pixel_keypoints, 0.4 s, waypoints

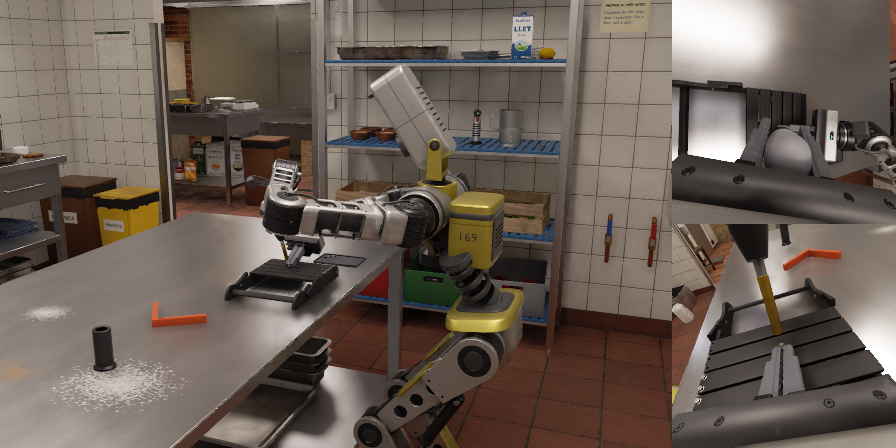R -133 116 2015, -39 65 -65, -89 -10 43, 2. L -173 2 1928, -19 65 73, 52 -57 64, 34. Base. Camera 653, -1 -97 -24

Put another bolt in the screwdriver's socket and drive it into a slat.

R471518500456559501452558500 L444457501442494499433507503 B500500500
